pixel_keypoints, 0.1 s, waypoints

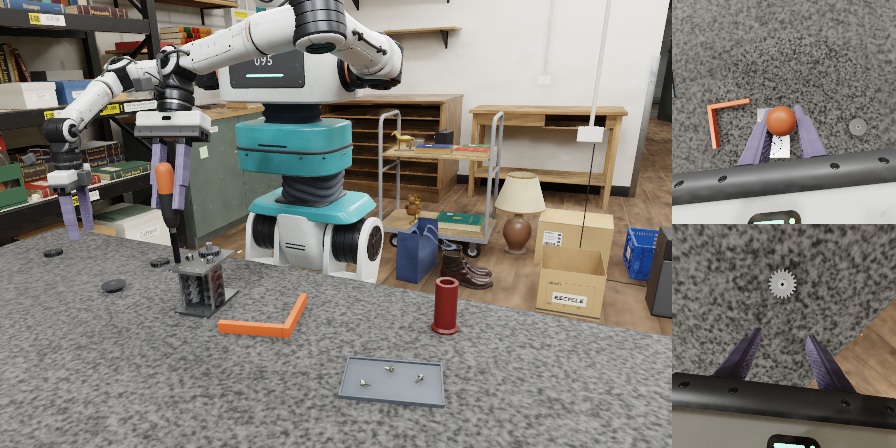R -664 18 1234, 3 95 32, -5 -32 95, 69. L -309 -38 867, -5 100 -6, -98 -4 20, 31. Base. Camera 451, -3 -95 -32

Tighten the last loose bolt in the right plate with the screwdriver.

R238442500239517500254500500 L338375502323471501343472503 B500500500
